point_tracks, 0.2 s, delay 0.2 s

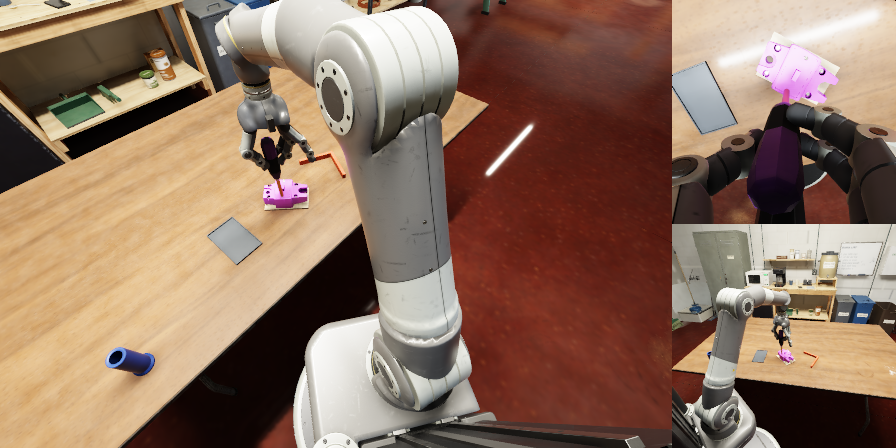R -164 -169 723, 1 62 79, 89 -36 28, 21, tips 0 -26 175, 30 11 175, 0 18 177, -30 95 176. Base. Camera 710, 0 -57 -82
0: (263.1, 117.0, 0.628)
1: (265.3, 161.3, 0.717)
2: (280.2, 156.7, 0.728)
3: (0.000, -0.026, 0.175)
4: (0.030, 0.011, 0.175)
5: (0.000, 0.018, 0.177)
6: (-0.030, 0.095, 0.176)
base: (0.000, 0.000, 0.000)

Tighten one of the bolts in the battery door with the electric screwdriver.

0: (263.6, 119.1, 0.633)
1: (268.4, 162.1, 0.724)
2: (277.9, 159.2, 0.731)
3: (0.000, -0.004, 0.166)
4: (0.030, 0.002, 0.171)
5: (0.000, -0.008, 0.163)
